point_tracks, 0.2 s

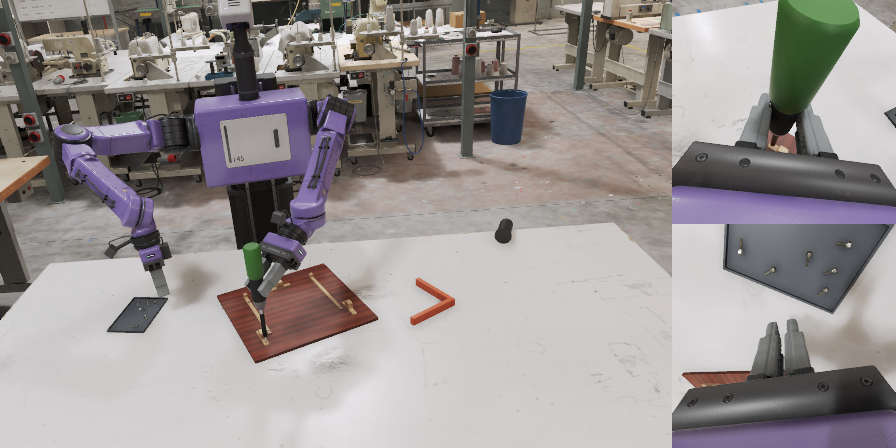R -435 167 1445, 21 94 28, -35 -20 91, 9. L -168 135 1242, -50 78 -38, -78 -22 59, 31. Base. Camera 1562, -7 -90 -43
0: (147.3, 245.3, 1.411)
1: (162.2, 291.2, 1.432)
2: (161.3, 287.7, 1.459)
10: (286.7, 241.8, 1.288)
11: (248.8, 282.4, 1.257)
12: (265.3, 289.0, 1.227)
base: (0.000, 0.000, 0.000)

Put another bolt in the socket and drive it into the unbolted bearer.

0: (131.5, 248.2, 1.406)
1: (150.6, 292.5, 1.434)
2: (151.9, 287.5, 1.462)
10: (286.7, 241.3, 1.288)
11: (253.7, 283.8, 1.247)
12: (260.2, 286.4, 1.236)
